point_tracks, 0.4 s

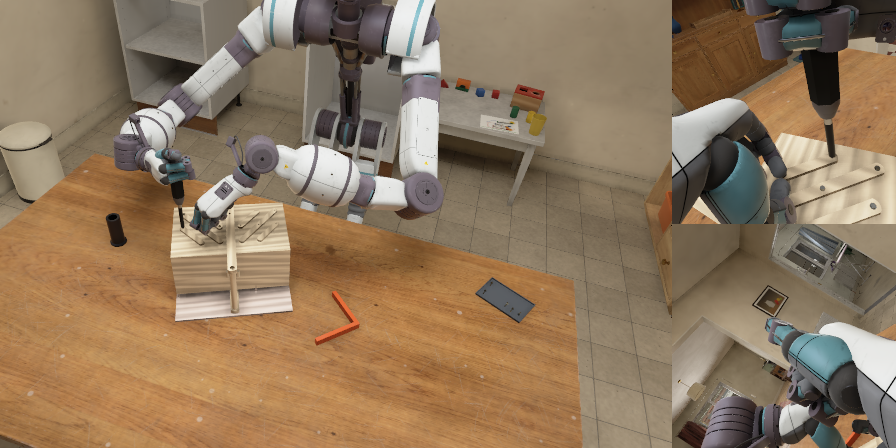R -325 -148 1312, 100 -5 3, 5 62 -78, 0, tips 85 117 99, 32 48 80, 7 45 73. L -334 5 1397, -29 61 74, 60 -49 63, 0, tips 24 -47 133, 27 -71 135, 9 -54 93. Base. Camera 1150, 8 -75 -65
0: (155.9, 165.9, 1.309)
1: (205.0, 161.6, 1.320)
2: (203.9, 165.9, 1.304)
3: (0.085, 0.117, 0.099)
4: (0.032, 0.048, 0.080)
5: (0.007, 0.045, 0.073)
10: (214.4, 195.7, 1.308)
11: (211.9, 222.9, 1.403)
12: (206.2, 226.6, 1.390)
13: (0.024, -0.047, 0.133)
14: (0.027, -0.071, 0.135)
15: (0.009, -0.054, 0.093)
base: (0.000, 0.000, 0.000)

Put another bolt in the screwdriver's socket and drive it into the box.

0: (156.1, 167.0, 1.311)
1: (205.2, 163.0, 1.323)
2: (204.0, 167.3, 1.307)
3: (0.084, 0.118, 0.099)
4: (0.032, 0.049, 0.076)
5: (0.007, 0.047, 0.069)
10: (214.6, 195.5, 1.308)
11: (212.0, 222.8, 1.403)
12: (206.3, 226.5, 1.391)
